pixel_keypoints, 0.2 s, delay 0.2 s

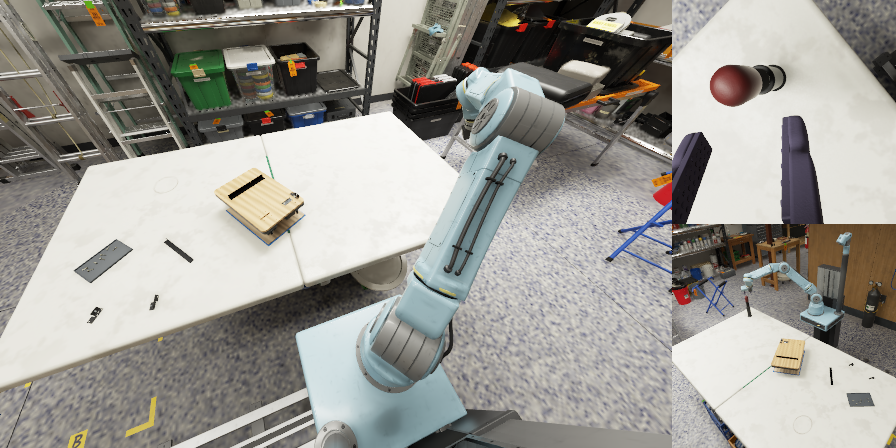R 468 -244 729, 46 61 65, -17 77 -61, 46. Base. Camera 702, 0 -62 -78

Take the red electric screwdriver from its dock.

R640336499 B500463501
